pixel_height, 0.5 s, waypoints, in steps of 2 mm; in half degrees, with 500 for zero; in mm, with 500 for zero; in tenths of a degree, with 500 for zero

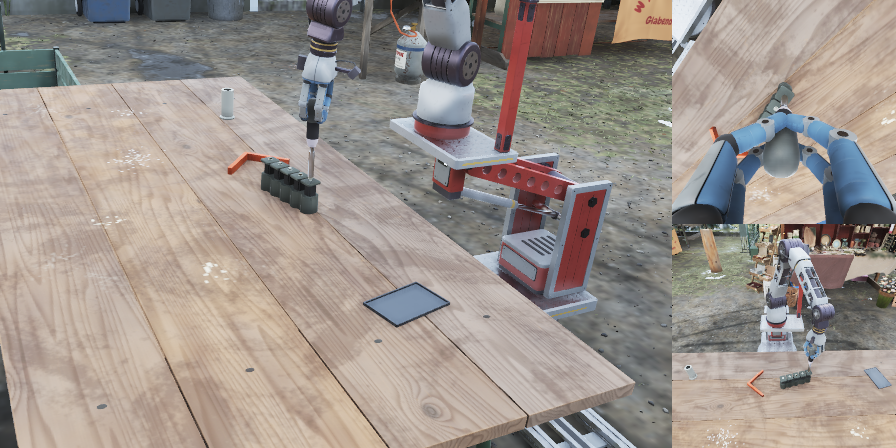R -11 543 1677, -7 100 4, -24 3 -97, 0, tips 21 -2 141, 18 8 142, -18 9 144, -18 -14 146. Base. Camera 1544, 3 44 90, 100 -7 0

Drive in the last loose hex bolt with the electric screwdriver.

R313119497500500500500t497520487i500465476m500463473r500545468
